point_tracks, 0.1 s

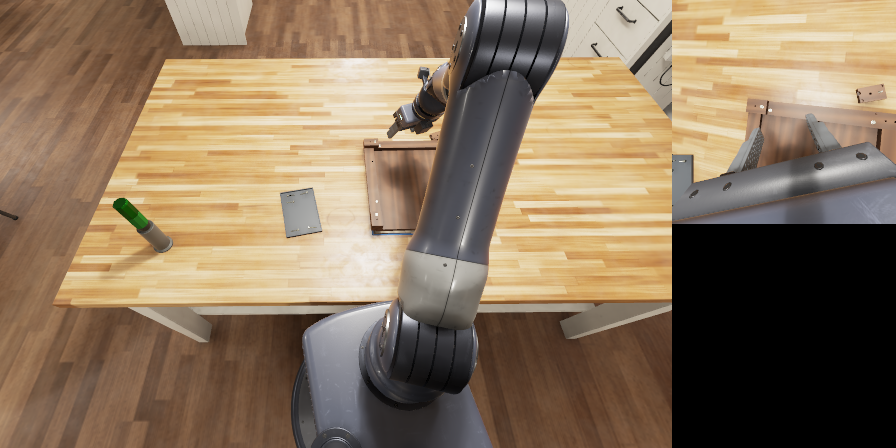R 184 -260 866, -23 14 96, 91 -31 26, 62. Base. Camera 1481, 0 -51 -86
0: (422.5, 108.2, 0.750)
1: (388.2, 133.1, 0.855)
2: (413.7, 126.1, 0.876)
base: (0.000, 0.000, 0.000)

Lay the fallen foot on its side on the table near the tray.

0: (438.2, 107.0, 0.766)
1: (403.6, 130.5, 0.874)
2: (429.7, 122.2, 0.892)
